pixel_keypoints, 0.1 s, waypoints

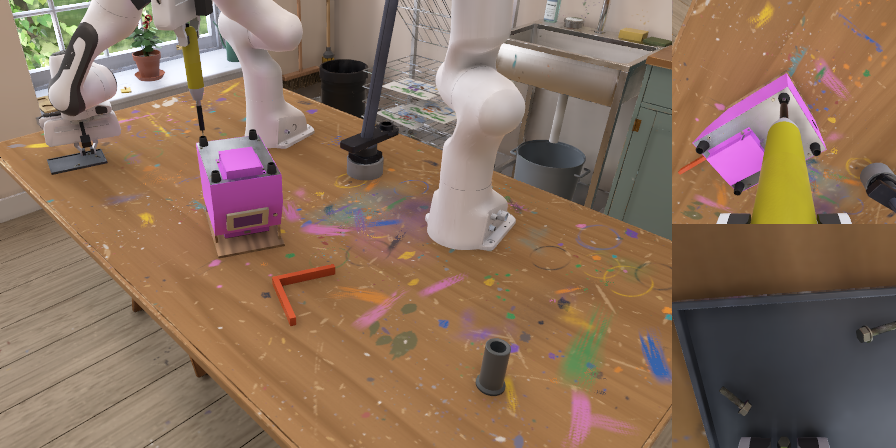R -716 -213 1663, 0 85 53, -90 23 -37, 14. L -298 -380 1168, 1 84 54, 21 -53 82, 34. Camera 735, 0 -84 -54

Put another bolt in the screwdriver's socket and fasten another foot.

R243330501260387502245390500 L344132499355216488350219511
